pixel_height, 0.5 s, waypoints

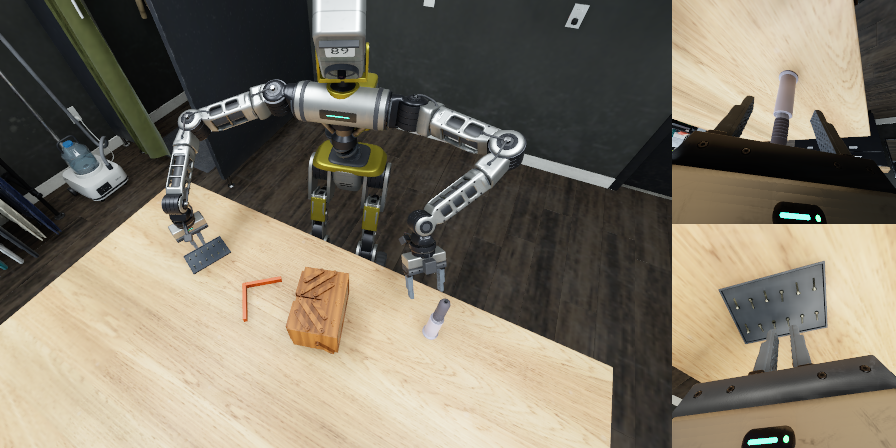R -529 946 680, 0 100 -1, -79 -1 -62, 17. L 229 860 436, 12 85 -51, 97 1 25, 80. Base. Camera 1000, -3 78 62, 100 3 0

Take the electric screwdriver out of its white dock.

R198242052500500500500 L429296138500501499500 B500500500
